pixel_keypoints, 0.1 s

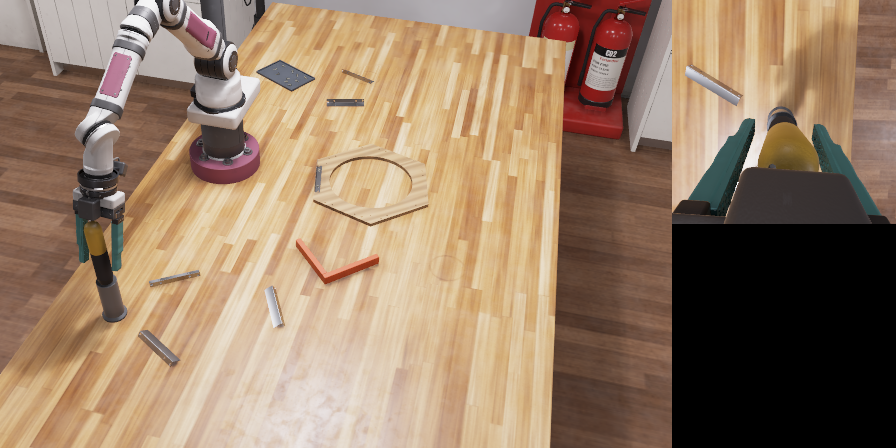R -433 65 1355, -12 90 43, -95 -22 21, 56. Camera 1107, 2 -75 -66

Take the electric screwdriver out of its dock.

R264463500273555503257548497
